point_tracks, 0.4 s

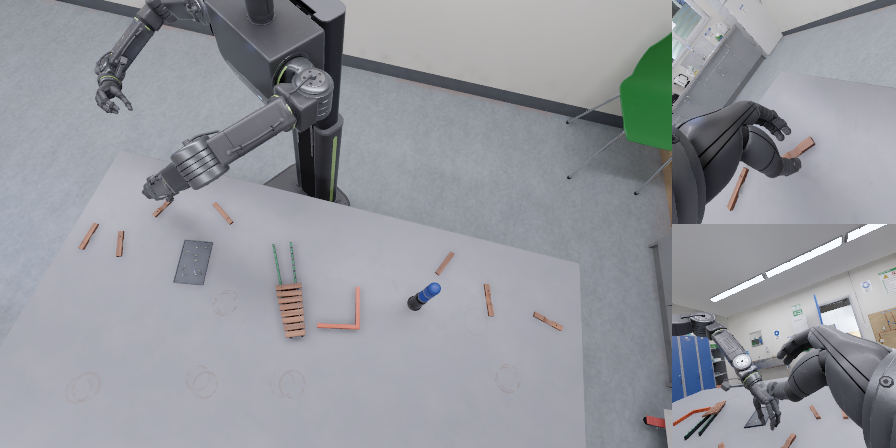R -657 -356 1080, 72 70 -1, -39 38 -84, 34, tips 12 16 105, 20 63 106, 6 62 106, -8 34 55, -18 33 50. L -565 -95 1163, -5 40 91, 83 52 -18, 33, tips 12 -16 104, 20 -63 105, 6 -62 106, -8 -34 56, -18 -33 50. Base. Camera 1137, 5 -40 -92
0: (93.8, 80.3, 1.082)
1: (129.0, 106.4, 1.102)
2: (113.4, 108.2, 1.057)
3: (0.012, 0.016, 0.105)
4: (0.020, 0.063, 0.106)
5: (0.006, 0.062, 0.106)
6: (-0.008, 0.034, 0.055)
7: (-0.018, 0.033, 0.050)
10: (148.7, 175.2, 1.053)
11: (170.6, 198.3, 1.158)
12: (158.6, 190.2, 1.168)
13: (0.012, -0.016, 0.104)
14: (0.020, -0.063, 0.105)
15: (0.006, -0.062, 0.106)
16: (-0.008, -0.034, 0.056)
17: (-0.018, -0.033, 0.050)
base: (0.000, 0.000, 0.000)

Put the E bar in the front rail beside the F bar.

0: (94.4, 80.2, 1.080)
1: (129.7, 106.4, 1.101)
2: (114.0, 108.2, 1.056)
4: (0.020, 0.062, 0.106)
5: (0.006, 0.062, 0.105)
10: (149.4, 175.5, 1.052)
11: (171.2, 198.6, 1.157)
12: (159.1, 190.4, 1.167)
14: (0.020, -0.062, 0.105)
16: (-0.008, -0.034, 0.055)
17: (-0.017, -0.033, 0.050)
base: (0.004, -0.012, -0.022)
